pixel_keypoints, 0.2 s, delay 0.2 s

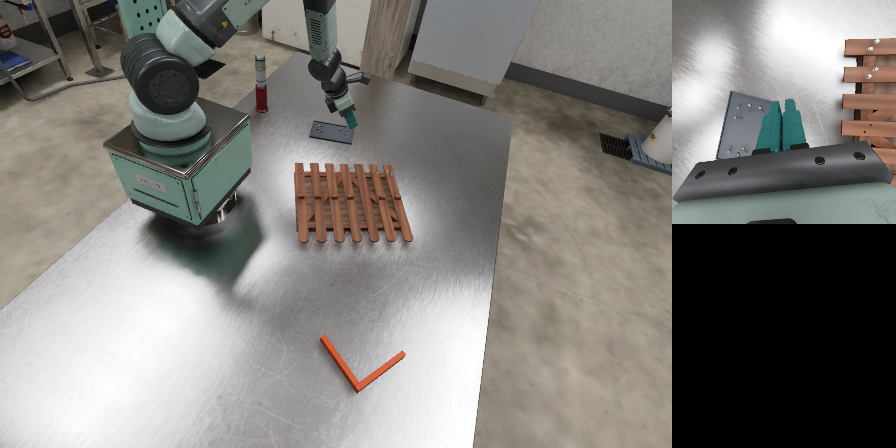R 51 -321 1170, 36 50 79, 29 75 -60, 6. Camera 773, 12 -65 -75

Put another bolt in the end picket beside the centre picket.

R498310495519351479519356483
